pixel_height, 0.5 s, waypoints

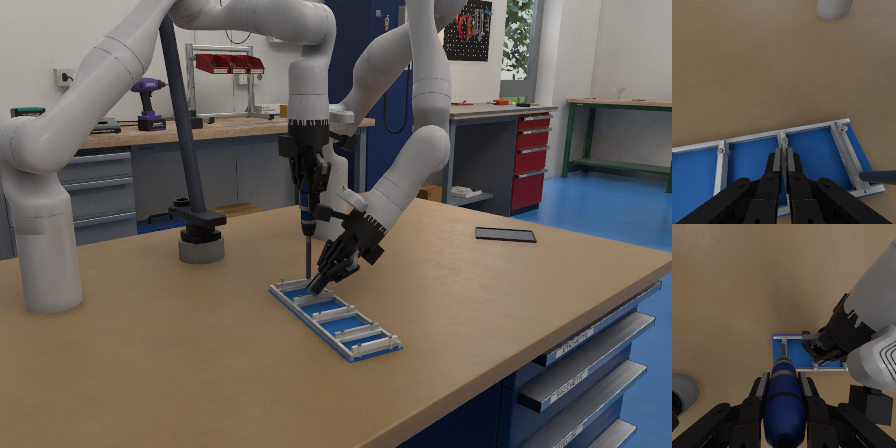R -48 229 1020, 1 100 0, 47 0 -88, 30. L -27 362 938, -64 74 -21, -32 0 95, 4. Camera 408, 0 26 96, 100 -1 0

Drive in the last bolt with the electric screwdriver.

R295188200500500500470 L318280048500500500503
